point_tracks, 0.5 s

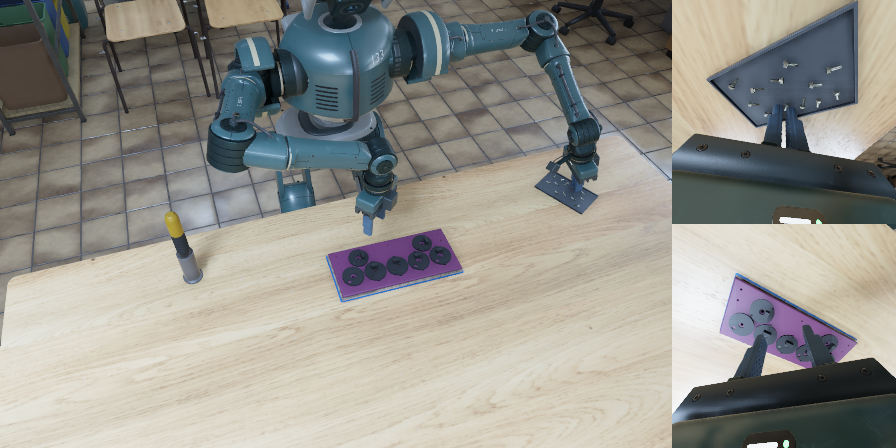R 91 -5 1184, 1 64 77, 54 -65 54, 51. L 686 -110 1419, 28 58 76, -12 -76 63, 7. Base. Camera 1031, 1 -64 -77
0: (376.3, 185.5, 1.092)
1: (365.9, 230.7, 1.165)
2: (380.7, 211.5, 1.203)
10: (579.7, 155.5, 1.328)
11: (573.9, 181.2, 1.428)
12: (578.0, 187.9, 1.411)
base: (0.000, 0.000, 0.000)

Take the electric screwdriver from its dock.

0: (326.3, 177.7, 1.047)
1: (327.1, 227.0, 1.116)
2: (326.8, 203.7, 1.161)
10: (579.5, 156.2, 1.330)
11: (573.6, 181.5, 1.430)
12: (577.9, 188.7, 1.412)
